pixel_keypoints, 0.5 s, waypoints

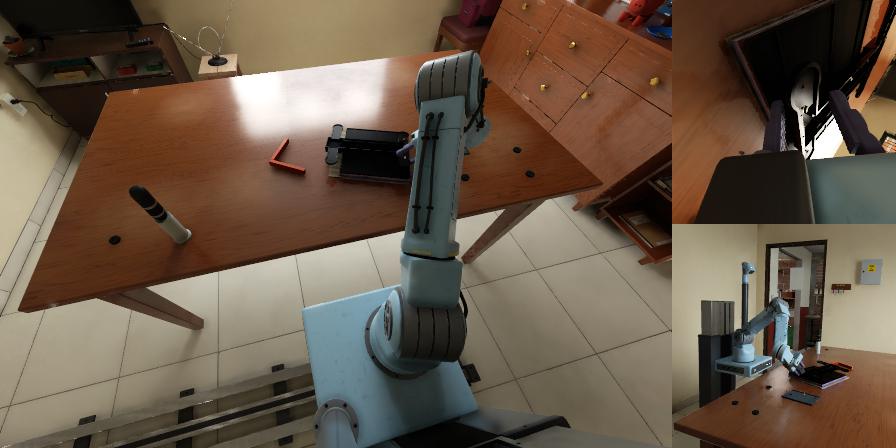R 242 -207 832, -70 30 65, -70 -45 -55, 45. Base. Camera 630, 0 -54 -84

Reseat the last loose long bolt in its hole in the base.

R607377500577413500566396499 B500500500
